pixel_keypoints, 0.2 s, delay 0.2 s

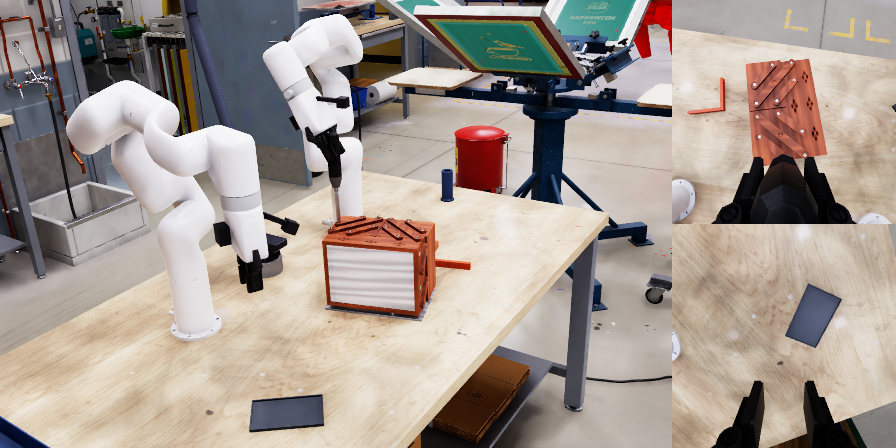R -167 101 1378, 6 92 39, 43 33 -84, 34. L -10 -186 1738, 50 86 11, -46 37 -81, 34. Camera 907, -7 -92 -39

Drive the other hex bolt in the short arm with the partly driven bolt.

L471323500493388508497385492
